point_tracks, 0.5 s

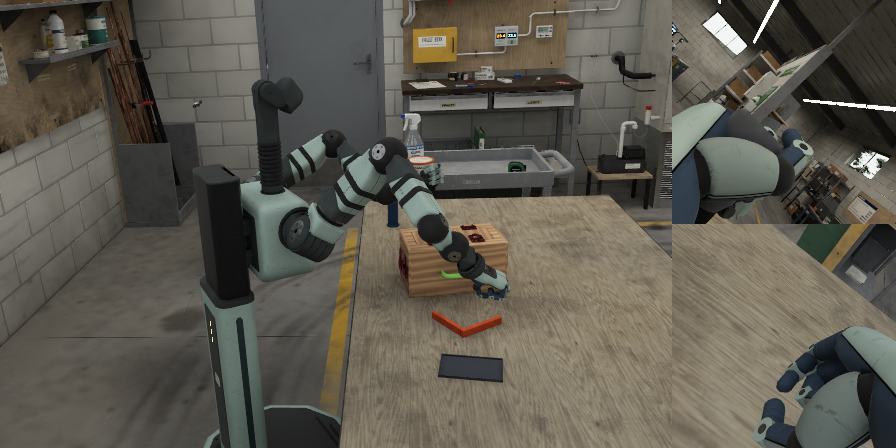R 375 182 1631, 6 79 60, 100 -2 -8, 2, tips 15 29 90, 15 51 92, 5 37 62, -8 34 56. L 282 -137 1849, 29 1 -96, -89 37 -27, 0, tips 33 -54 86, 17 -30 64, 5 -28 60, -8 -26 55. Base. Camera 892, -5 -94 -34
0: (493.5, 260.4, 1.558)
1: (485.0, 298.2, 1.632)
2: (494.4, 298.1, 1.630)
3: (0.015, 0.029, 0.090)
4: (0.015, 0.051, 0.092)
5: (0.005, 0.037, 0.062)
6: (-0.008, 0.034, 0.056)
10: (419.5, 175.7, 1.964)
11: (434.4, 174.4, 1.846)
12: (440.6, 171.8, 1.851)
13: (0.033, -0.054, 0.086)
14: (0.017, -0.030, 0.064)
15: (0.005, -0.028, 0.060)
16: (-0.008, -0.026, 0.055)
base: (0.000, 0.000, 0.000)

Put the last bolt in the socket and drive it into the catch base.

0: (493.5, 260.5, 1.558)
1: (485.0, 298.2, 1.631)
2: (494.4, 298.1, 1.629)
10: (419.7, 175.7, 1.963)
11: (434.5, 174.2, 1.845)
12: (440.7, 171.6, 1.850)
13: (0.028, -0.063, 0.080)
14: (0.017, -0.036, 0.043)
15: (0.005, -0.038, 0.045)
16: (-0.007, -0.036, 0.042)
